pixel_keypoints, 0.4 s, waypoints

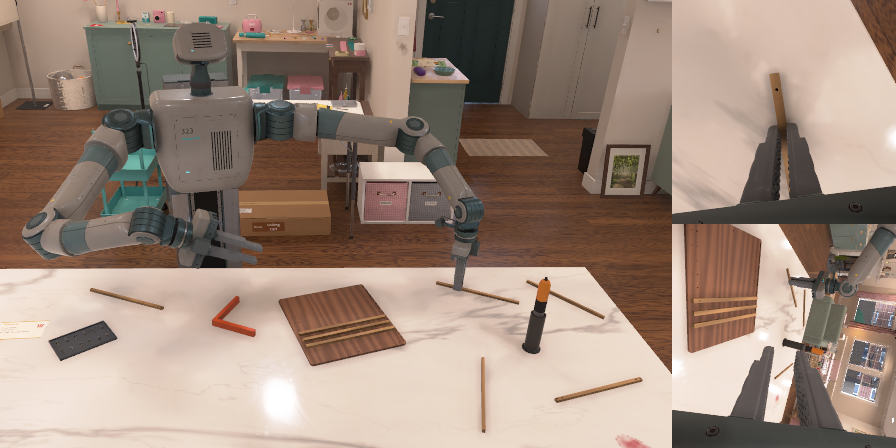R -198 71 1444, 85 26 46, 42 -86 -29, 24. L 381 191 1862, -3 89 45, 40 -40 82, 9. Base. Camera 1775, 3 -89 -45

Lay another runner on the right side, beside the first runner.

R372526501415556501422533501 L625539499621586497619591501 B500499500
